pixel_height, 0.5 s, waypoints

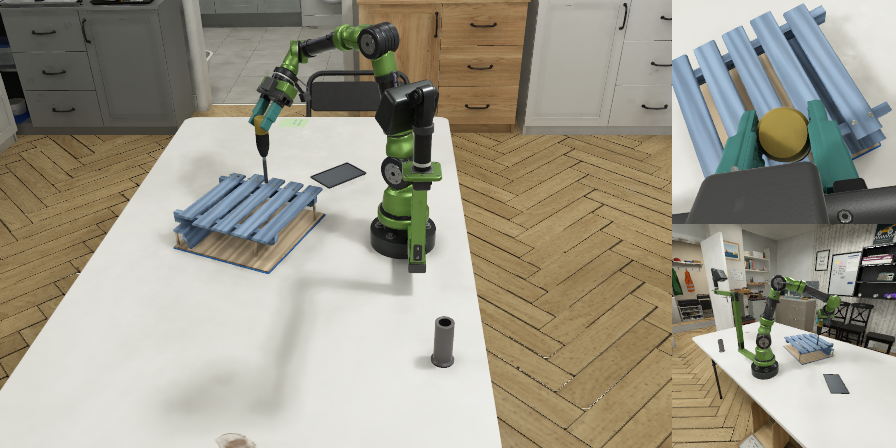R -224 696 1665, -50 70 -51, -72 0 70, 36. Camera 971, -2 52 85, 100 3 0

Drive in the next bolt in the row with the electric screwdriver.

R259125267500500500464
